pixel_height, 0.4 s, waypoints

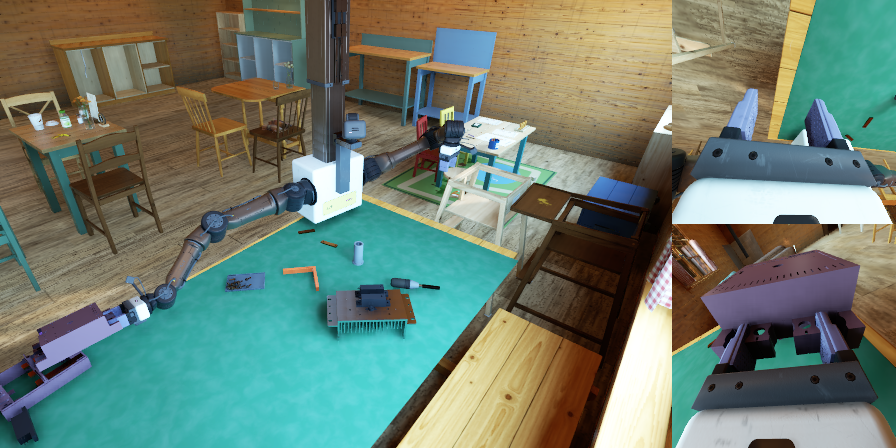R -713 937 925, -75 -1 -67, -64 29 71, 71. L 508 727 1678, 0 100 1, -65 0 -76, 60. Base. Camera 1024, 0 53 85, 100 0 0

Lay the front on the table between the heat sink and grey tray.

R111321090495504495490 L447165297 B500500500
